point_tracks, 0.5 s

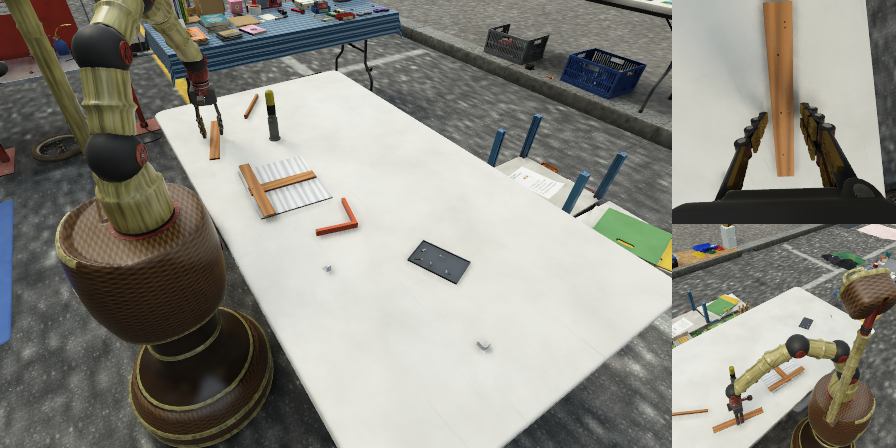R -501 -378 1563, 1 74 67, -98 16 -16, 53. Base. Camera 814, -1 -74 -68
0: (204.3, 101.5, 1.482)
1: (220.6, 128.6, 1.569)
2: (202.1, 130.7, 1.557)
base: (0.000, 0.000, 0.000)

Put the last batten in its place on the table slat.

0: (205.3, 104.2, 1.489)
1: (222.4, 130.9, 1.576)
2: (202.0, 133.2, 1.564)
